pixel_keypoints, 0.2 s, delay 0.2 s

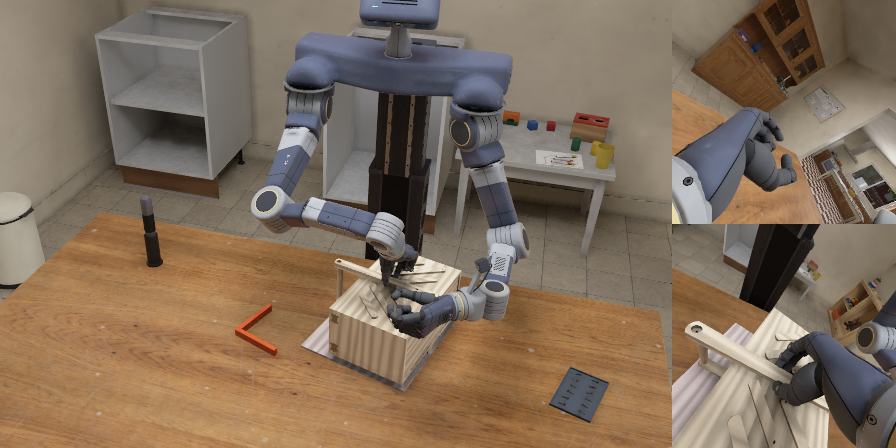R 131 131 1756, -9 82 56, 50 -45 74, 18, tips 14 29 124, 24 61 125, 6 62 126, -10 42 56, -22 42 51. L 104 158 1458, -96 -24 18, 28 -51 82, 12, tips 17 -28 107, 17 -66 107, 7 -43 74, -10 -40 66, -21 -39 60. Base. Camera 1230, 2 -85 -53

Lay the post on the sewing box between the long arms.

R559520501550583504555576498t502520494i499491497m500490496r500500500l500500500 L607637500551608498548620502t500501500i500500500m500500500r500499500l500500500 B500500500
